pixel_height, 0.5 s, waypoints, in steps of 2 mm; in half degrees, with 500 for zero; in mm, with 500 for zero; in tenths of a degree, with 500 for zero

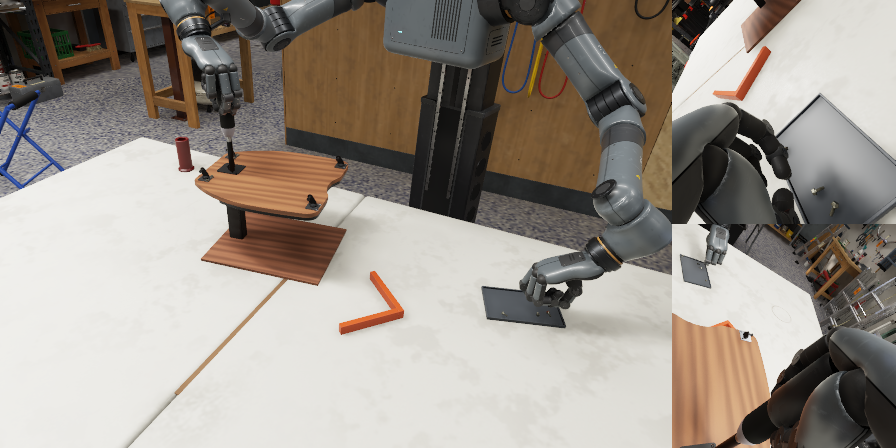R -216 315 923, 3 100 -8, 61 -8 -79, 16, tips 9 30 122, 25 65 123, 6 60 123, -14 43 57. L 411 606 675, -4 100 -8, 98 2 -21, 0, tips 18 -34 107, 25 -58 108, 6 -44 75, -13 -40 67. Base. Camera 1406, 1 54 84, 100 -2 0

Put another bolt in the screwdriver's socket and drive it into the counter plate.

R224114537500500499485t509532487i498481493m500488494r500499500 L543305400500500500501t500500500i500500500m500500500r500501501 B500500500
